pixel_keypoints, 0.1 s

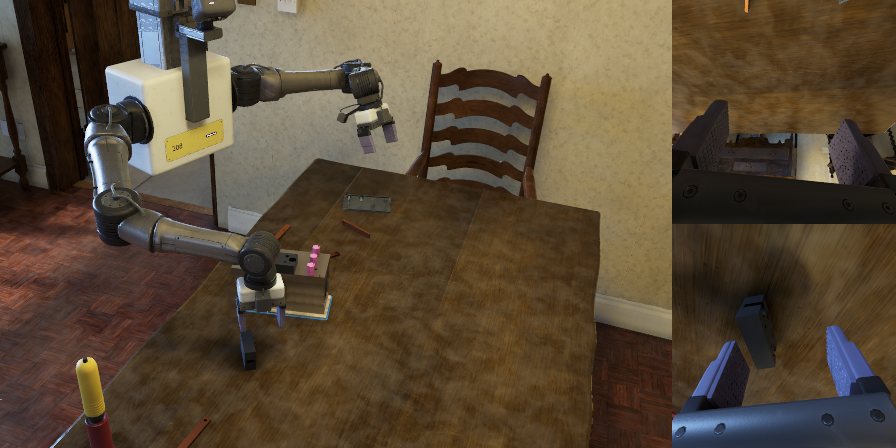R -164 210 1501, -4 86 51, 97 -10 23, 73. L 126 -228 1933, 28 93 25, 64 -37 67, 94. Base. Camera 1046, 4 -86 -51

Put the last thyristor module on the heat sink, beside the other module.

R413588495400657497429652493 L532317500 B500500500
